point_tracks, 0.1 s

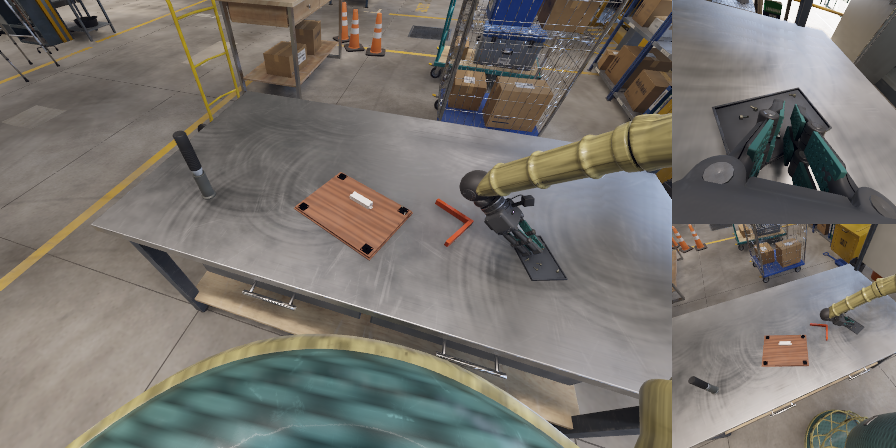R 546 64 766, 68 74 4, -62 60 -50, 12. Camera 663, 0 -64 -77
0: (501.7, 214.3, 0.761)
1: (531.1, 242.3, 0.774)
2: (528.1, 249.6, 0.758)

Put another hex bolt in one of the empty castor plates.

0: (501.5, 214.6, 0.762)
1: (530.6, 243.7, 0.771)
2: (528.7, 248.3, 0.761)
